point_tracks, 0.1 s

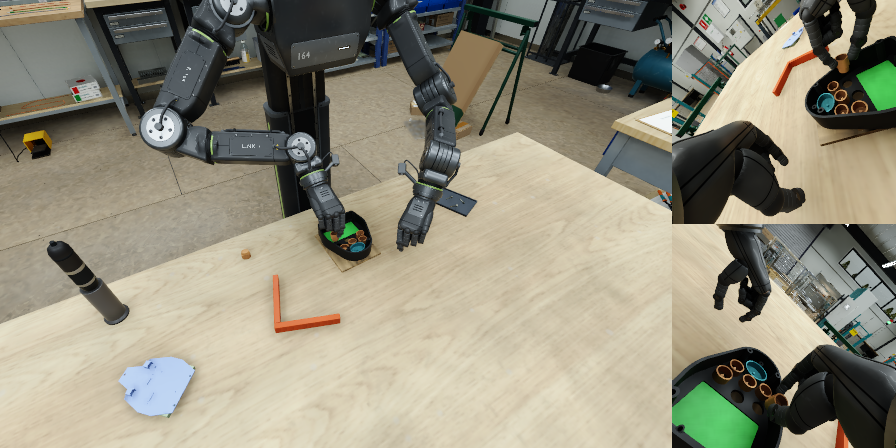R 0 17 778, 10 81 58, 50 46 -73, 5, tips 13 27 104, 14 51 105, 5 37 55, -8 35 49, -18 34 45. L 162 41 777, 1 72 70, 52 -60 61, 18, tips 13 -18 104, 12 -61 105, 5 -37 62, -8 -34 56, -18 -33 50. Base. Camera 617, -1 -72 -70
0: (329.4, 185.6, 0.709)
1: (332.4, 227.7, 0.787)
2: (337.6, 232.7, 0.769)
3: (0.013, 0.027, 0.104)
4: (0.014, 0.051, 0.105)
5: (0.005, 0.037, 0.055)
6: (-0.008, 0.035, 0.049)
7: (-0.018, 0.034, 0.045)
10: (411.7, 201.7, 0.693)
11: (407.2, 235.5, 0.789)
12: (400.8, 245.8, 0.766)
13: (0.013, -0.018, 0.104)
14: (0.012, -0.061, 0.105)
15: (0.005, -0.037, 0.062)
16: (-0.008, -0.034, 0.056)
17: (-0.018, -0.033, 0.050)
base: (0.000, 0.000, 0.000)

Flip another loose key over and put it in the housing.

0: (329.5, 185.5, 0.709)
1: (332.9, 228.1, 0.786)
2: (337.1, 232.1, 0.771)
3: (0.013, 0.032, 0.103)
4: (0.014, 0.045, 0.103)
10: (411.7, 201.8, 0.693)
11: (407.1, 235.6, 0.789)
12: (400.8, 245.7, 0.766)
13: (0.013, -0.018, 0.105)
15: (0.005, -0.036, 0.062)
